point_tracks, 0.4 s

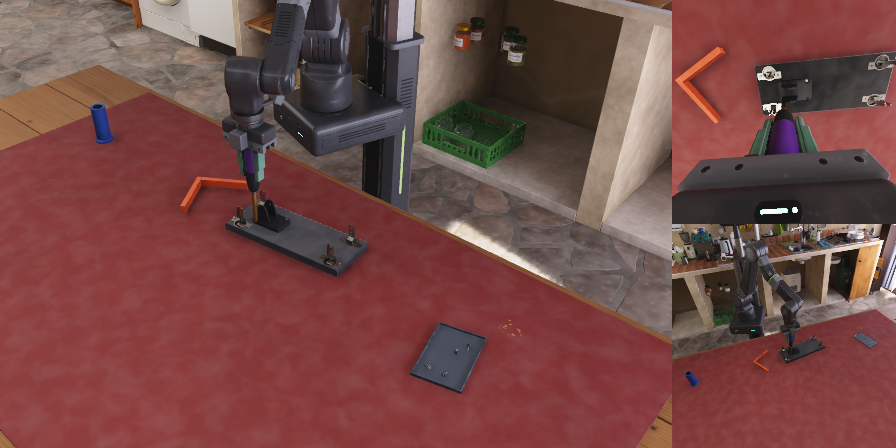R -182 -113 1553, 0 81 58, 83 33 -46, 30. Base. Camera 971, 0 -81 -59
0: (247.4, 121.7, 1.483)
1: (242.3, 167.7, 1.565)
2: (260.0, 174.6, 1.542)
base: (0.000, 0.000, 0.000)

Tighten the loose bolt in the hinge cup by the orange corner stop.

0: (247.6, 124.0, 1.486)
1: (247.7, 172.1, 1.560)
2: (255.0, 174.8, 1.551)
